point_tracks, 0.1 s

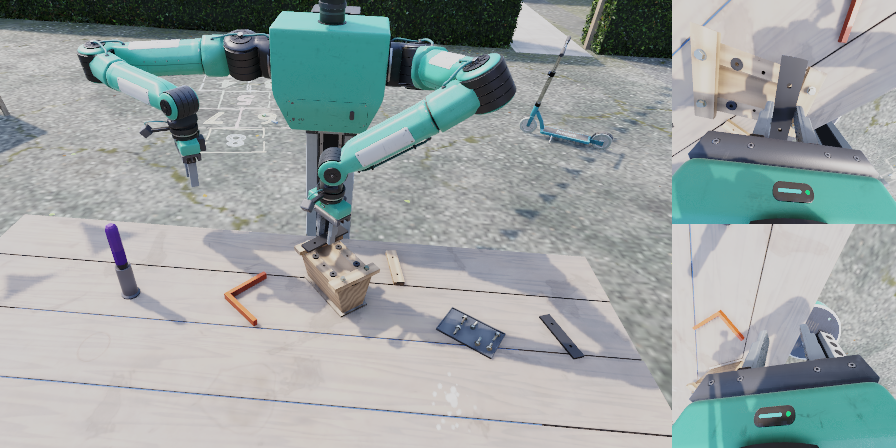R -388 -127 1244, -3 81 59, -44 -54 72, 46. L -26 30 1199, -10 78 61, -68 -50 53, 30. Base. Camera 1659, 4 -81 -59
0: (184.4, 135.2, 1.174)
1: (194.0, 182.0, 1.221)
2: (188.8, 170.5, 1.268)
10: (329.1, 196.6, 1.126)
11: (318.5, 229.4, 1.213)
12: (331.3, 239.4, 1.186)
base: (0.000, 0.000, 0.000)

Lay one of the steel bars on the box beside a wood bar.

0: (184.5, 135.1, 1.173)
1: (194.2, 181.8, 1.220)
2: (189.0, 170.3, 1.268)
10: (328.4, 200.5, 1.136)
11: (324.4, 236.3, 1.215)
12: (328.9, 240.5, 1.202)
